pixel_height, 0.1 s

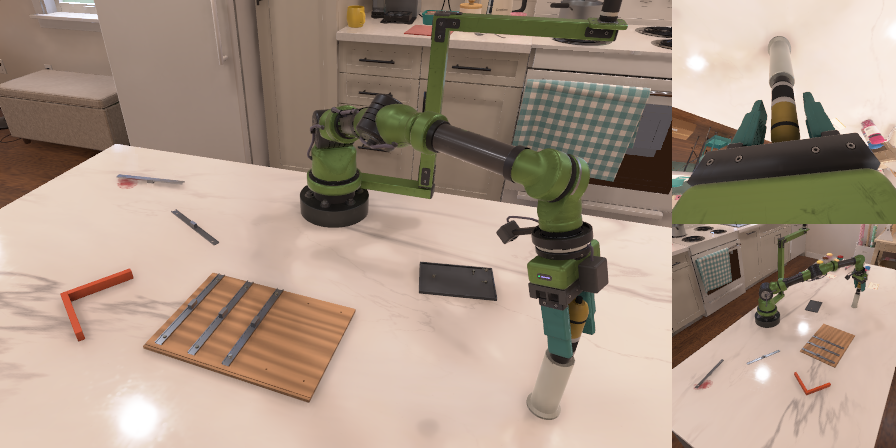R 310 478 466, 22 94 -26, 76 0 65, 52. Camera 632, 0 54 84, 100 1 0

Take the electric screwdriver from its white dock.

R571333155500500500460
